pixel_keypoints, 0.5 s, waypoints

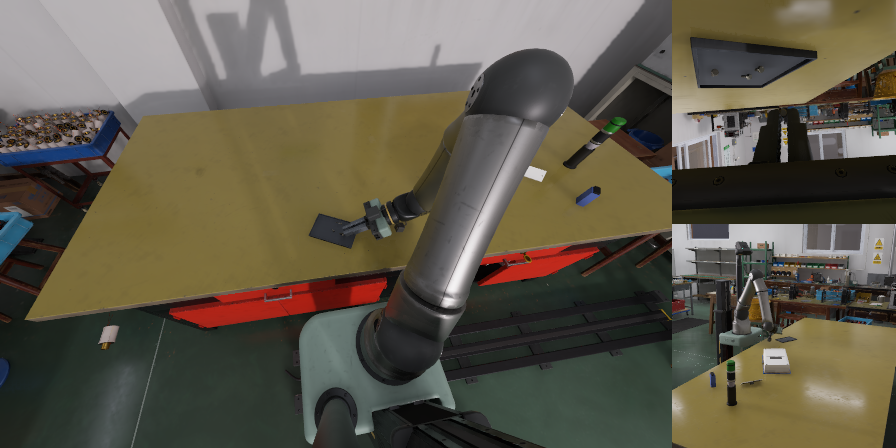R 36 20 685, -88 37 29, 16 82 -55, 6. Base. Camera 643, 0 -55 -83

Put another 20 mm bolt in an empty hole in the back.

R547486501510505497511511504 B500481500
